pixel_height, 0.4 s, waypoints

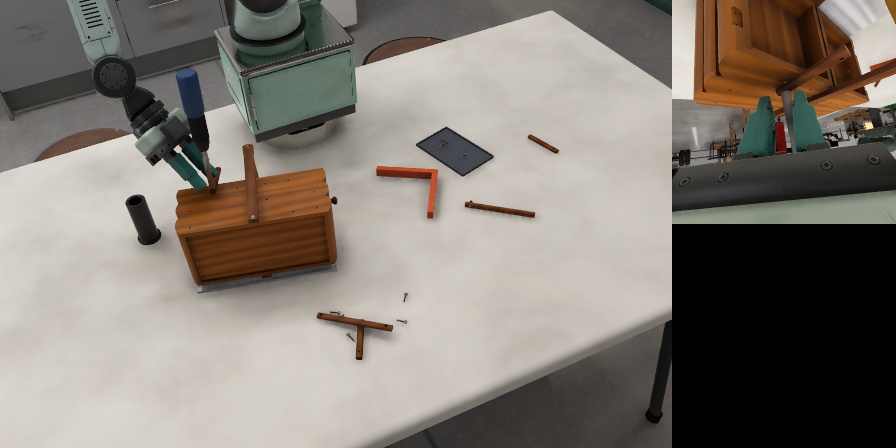R -294 733 872, 58 73 -35, 52 0 86, 23. Camera 920, -5 70 71, 100 8 0

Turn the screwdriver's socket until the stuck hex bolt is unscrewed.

R205174187492501502478
